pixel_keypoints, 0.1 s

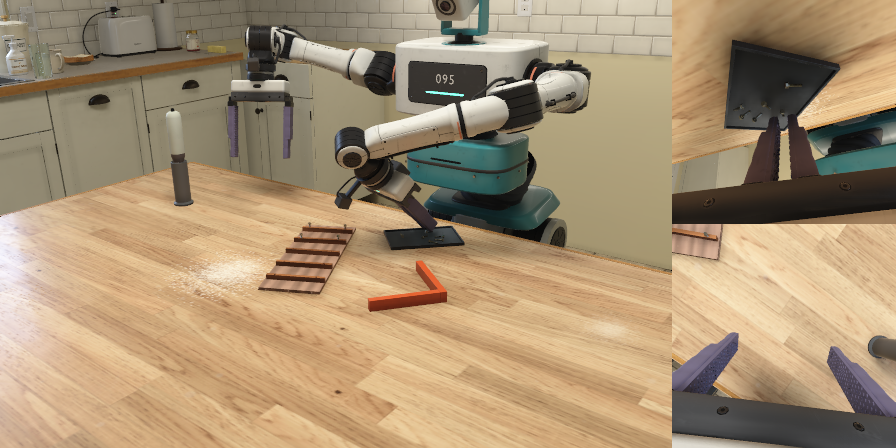R -178 -167 1557, -2 99 13, -97 -5 22, 117. L 188 -4 1372, 62 53 59, -52 -28 80, 11. Base. Camera 1275, -3 -94 -35

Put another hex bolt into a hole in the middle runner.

R424315500 L556450501 B500500500
